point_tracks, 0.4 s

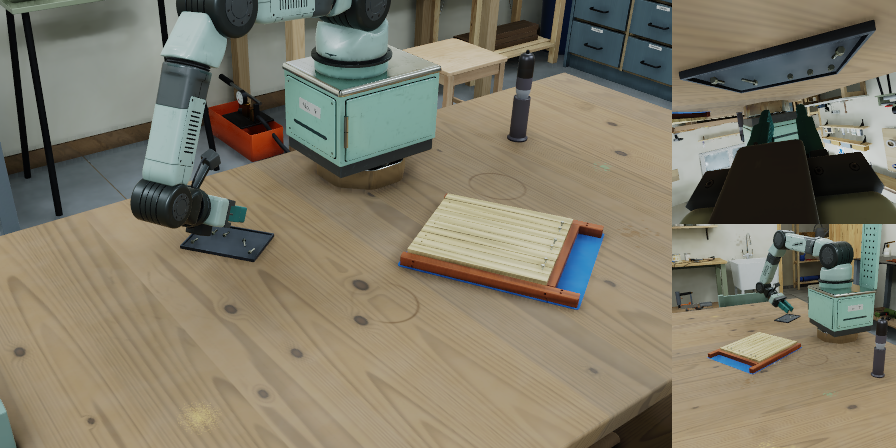R -194 -22 1473, 36 5 93, -91 -20 37, 32. Camera 778, 0 -87 -50
0: (195.0, 206.3, 1.362)
1: (241.6, 213.9, 1.464)
2: (217.3, 208.4, 1.483)

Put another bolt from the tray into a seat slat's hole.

0: (186.3, 216.2, 1.371)
1: (233.7, 220.0, 1.473)
2: (209.7, 214.1, 1.492)
